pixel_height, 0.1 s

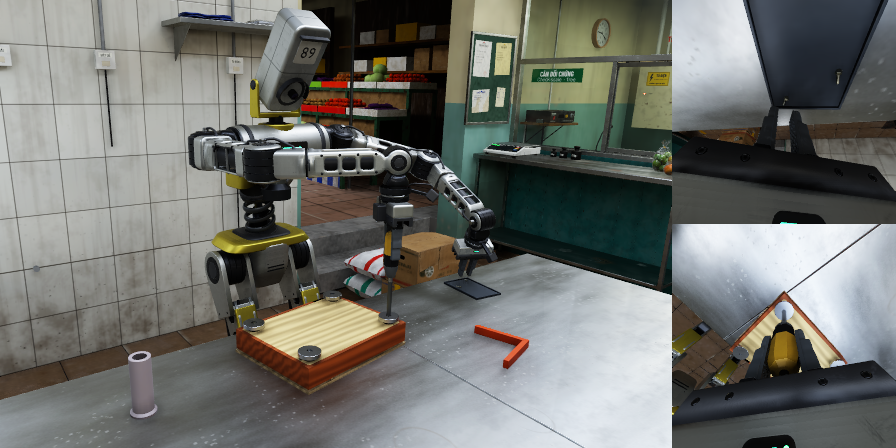R 135 359 1154, 0 100 0, 25 0 -97, 31. L 419 555 1592, -7 91 40, -98 0 -18, 18. Base. Camera 587, 0 25 97, 100 -2 0

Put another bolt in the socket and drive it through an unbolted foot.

R391253224500500500469 L464271032 B500500500
